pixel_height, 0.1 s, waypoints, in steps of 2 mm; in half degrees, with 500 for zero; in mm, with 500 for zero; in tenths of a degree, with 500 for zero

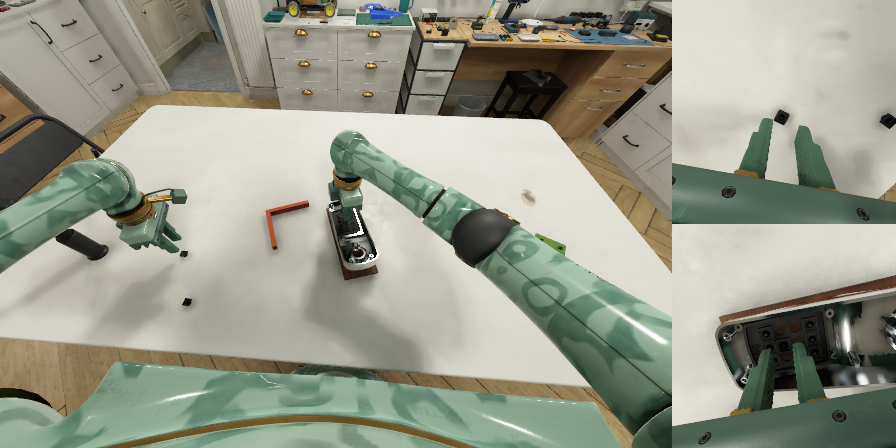R 27 500 382, 0 100 0, 23 0 -97, 20. L -403 484 277, 0 100 0, 22 0 -97, 24. Base. Camera 1312, 0 82 57, 100 0 0

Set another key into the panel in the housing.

R345212406500501500500 L172242414500500499500 B500500500
